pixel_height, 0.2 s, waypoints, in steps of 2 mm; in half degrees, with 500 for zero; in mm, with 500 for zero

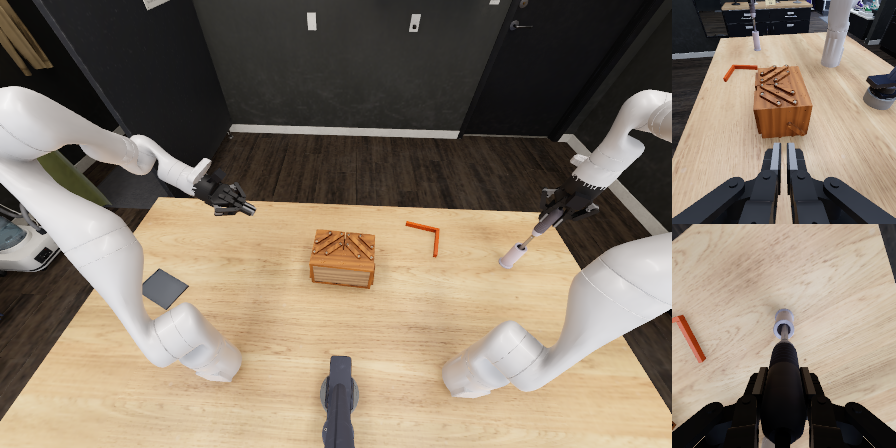R 627 559 488, -3 100 -2, 83 1 -55, 29. L -267 562 526, 86 47 -20, -23 0 -97, 5. Camera 1581, 0 77 64, 100 0 0

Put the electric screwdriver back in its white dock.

R540226488500500499491 L246208510500500500503
